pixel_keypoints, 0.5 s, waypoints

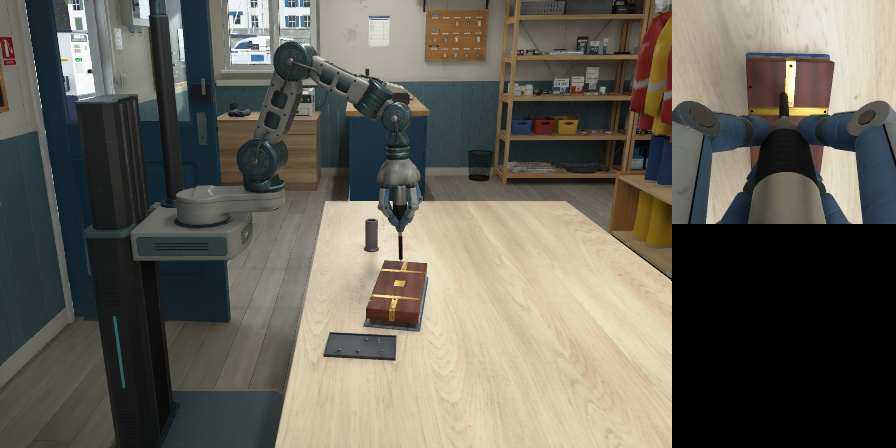R 165 -13 1497, 5 96 26, 56 19 -81, 24, tips 0 -27 155, 28 0 156, 0 16 156, -15 0 156. Base. Camera 1374, -1 -95 -30

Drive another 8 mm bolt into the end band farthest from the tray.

R566418518562484513570487521t500528485i460489473m498469478r535490473
